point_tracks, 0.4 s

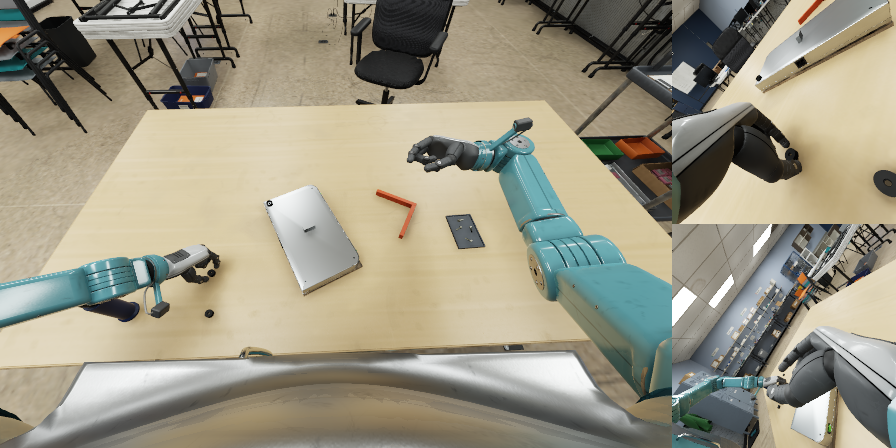R 173 -126 478, -74 50 -45, -67 -55 50, 14, tips 15 26 124, 15 67 126, 6 44 74. L -333 126 620, 1 52 86, -47 76 -45, 14, tips 16 -27 125, 15 -67 126, 7 -44 74. Base. Head -1 58. Camera 1367, 0 -53 -85
0: (450.3, 141.1, 0.531)
1: (426.9, 165.0, 0.469)
2: (412.7, 158.0, 0.486)
3: (0.015, 0.026, 0.124)
4: (0.015, 0.067, 0.126)
5: (0.006, 0.044, 0.074)
10: (183.7, 252.0, 0.518)
11: (204.6, 276.1, 0.613)
12: (213.7, 265.3, 0.628)
13: (0.016, -0.027, 0.125)
14: (0.015, -0.067, 0.126)
15: (0.007, -0.044, 0.074)
base: (0.000, 0.000, 0.000)
head: (-0.022, 1.007)

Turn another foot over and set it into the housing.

0: (450.4, 141.2, 0.531)
1: (427.0, 165.0, 0.469)
2: (412.7, 158.0, 0.486)
10: (183.7, 252.2, 0.518)
11: (205.5, 275.2, 0.614)
12: (212.9, 266.4, 0.627)
13: (0.015, -0.029, 0.124)
14: (0.015, -0.064, 0.125)
